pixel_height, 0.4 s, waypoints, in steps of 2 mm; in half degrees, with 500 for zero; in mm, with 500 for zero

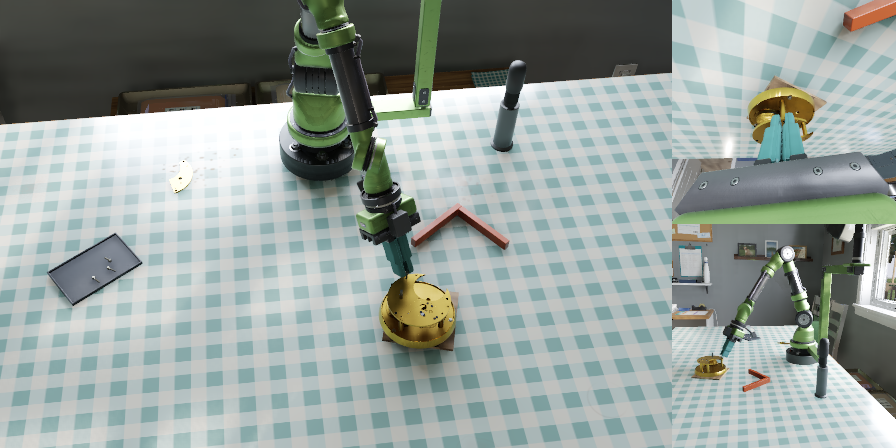R 111 1135 867, 28 87 -40, 83 -1 55, 6. Camera 1974, 0 76 65, 100 0 0

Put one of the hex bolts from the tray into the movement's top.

R401266418500500500494
